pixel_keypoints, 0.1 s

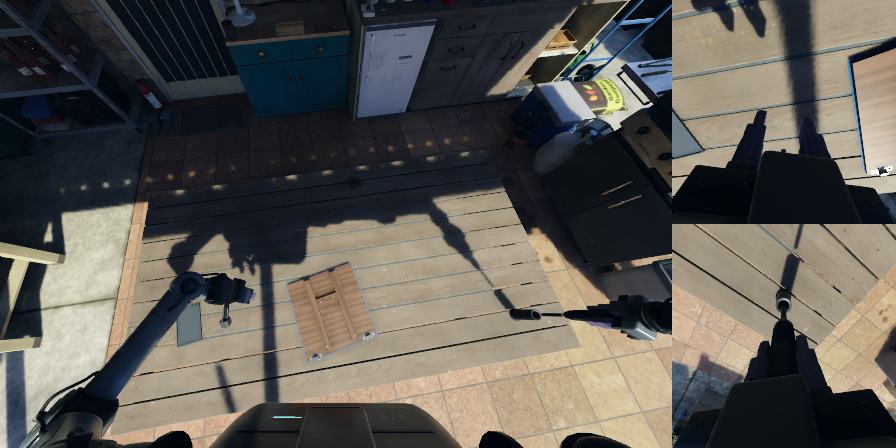R 745 265 646, 0 36 93, 58 -76 29, 29. L -330 263 827, 0 36 93, 98 18 -7, 40. Base. Head 0 69. Camera 1006, 0 -36 -93

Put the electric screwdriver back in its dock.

R799637536747641537749631523 L396601500
